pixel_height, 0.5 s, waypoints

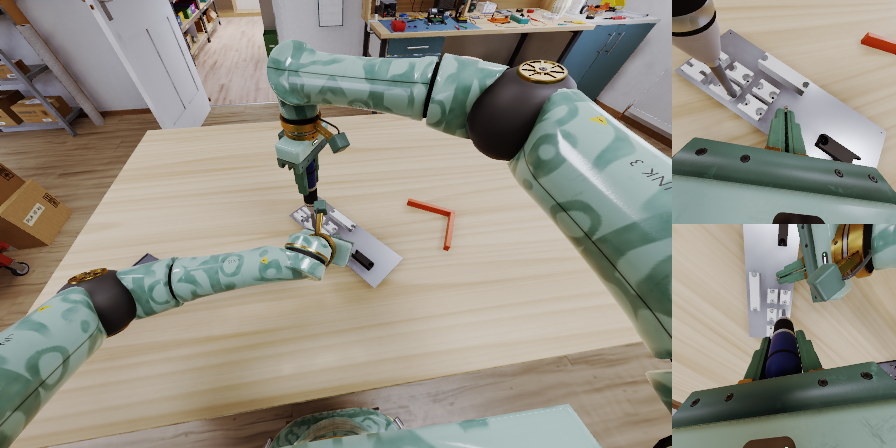R -59 347 396, 0 100 2, -44 1 -90, 33. L 1 496 350, 26 70 67, 93 0 -36, 2. Base. Camera 520, 0 78 63, 100 0 0

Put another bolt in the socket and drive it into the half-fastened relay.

R308184167499500500490 L336240019499500500498 B500500500
